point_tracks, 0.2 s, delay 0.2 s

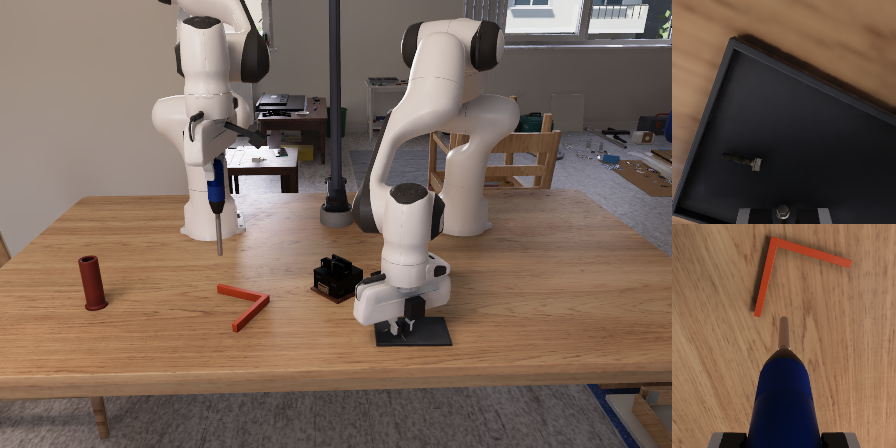R -243 -108 1105, 0 92 38, -14 38 -92, 34. L 130 202 1091, 0 93 38, 90 -16 41, 11. Camera 631, 0 -92 -38
0: (208.7, 109.0, 1.060)
1: (218.4, 165.2, 1.130)
2: (209.1, 173.1, 1.081)
10: (403.4, 271.0, 1.046)
11: (407.0, 323.4, 1.098)
12: (393.8, 327.1, 1.085)

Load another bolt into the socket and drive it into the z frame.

0: (208.6, 108.5, 1.059)
1: (215.4, 167.2, 1.114)
2: (212.0, 170.0, 1.096)
10: (402.8, 273.5, 1.050)
11: (406.6, 325.6, 1.101)
12: (393.4, 329.3, 1.089)
